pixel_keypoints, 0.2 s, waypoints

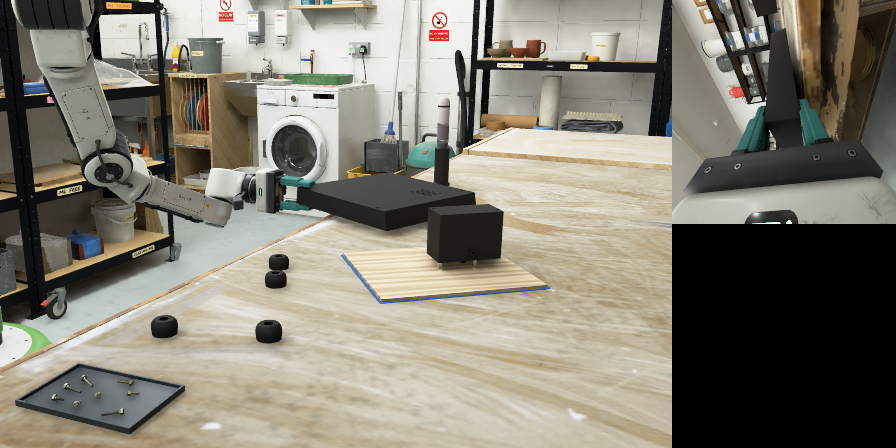R -64 -65 1569, 91 12 -39, -2 97 26, 43. Base. Camera 375, 0 -97 -26

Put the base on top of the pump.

R425444498471433499471467497
